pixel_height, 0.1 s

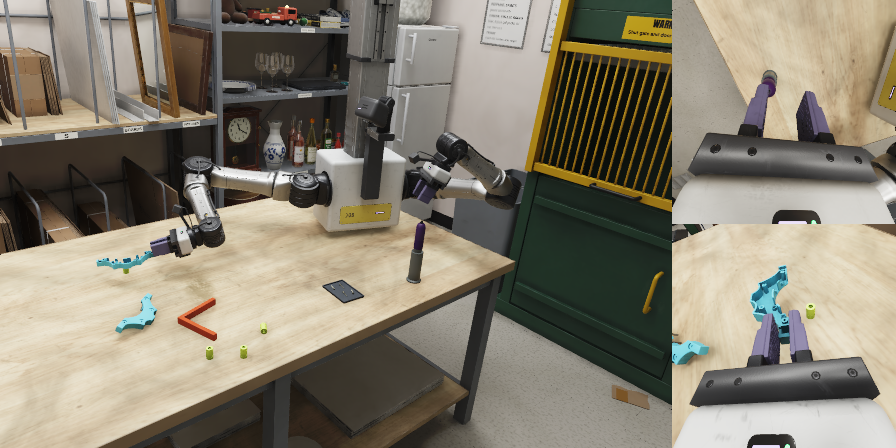R -496 738 1461, -92 23 -32, -33 0 95, 15. L 305 547 1556, -41 91 -8, -20 -1 98, 36. Base. Camera 834, 3 39 92, 100 -7 0

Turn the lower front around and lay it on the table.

R157247099500492499485 L421195287500500500500
